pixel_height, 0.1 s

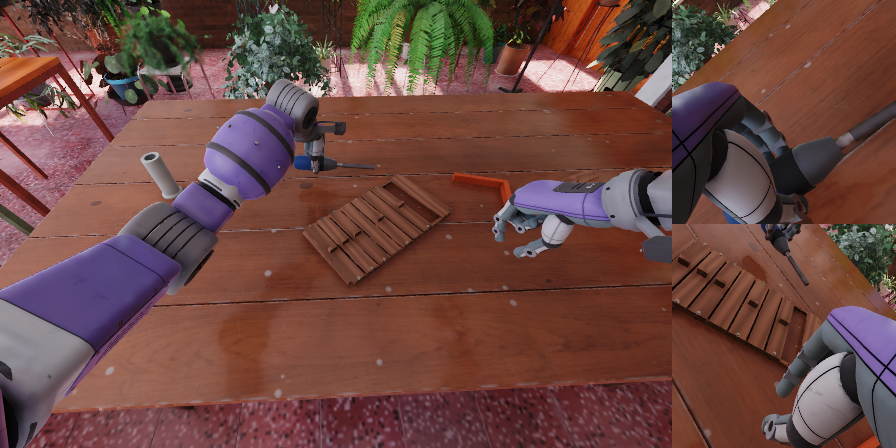R 276 338 245, 0 100 0, -53 0 85, 9, tips 15 30 124, 15 64 125, 7 44 74, -10 40 66. L -48 411 542, 0 100 0, -9 1 -100, 30, tips 16 -26 124, 20 -72 125, 4 -72 125, -13 -72 122. Base. Head 13 50. Camera 471, 0 77 64, 100 0 0

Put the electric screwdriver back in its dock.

R511242133500500500499t500501500i500499500m500500500r500500500 L315151092500500500485t500473491i500517496m500507498r500503500 B500500500 E499500
